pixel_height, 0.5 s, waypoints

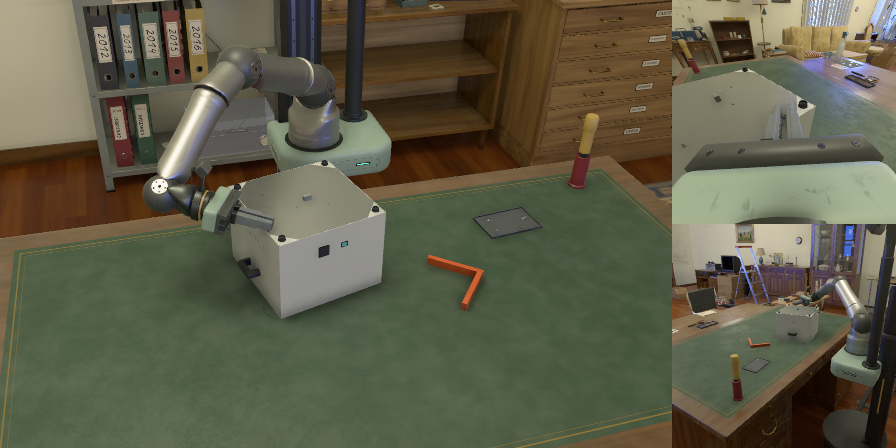R -122 858 1237, 97 18 -17, -16 -8 -98, 6. Base. Camera 1065, 1 57 82, 100 -2 0

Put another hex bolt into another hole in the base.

R266222207500501500515
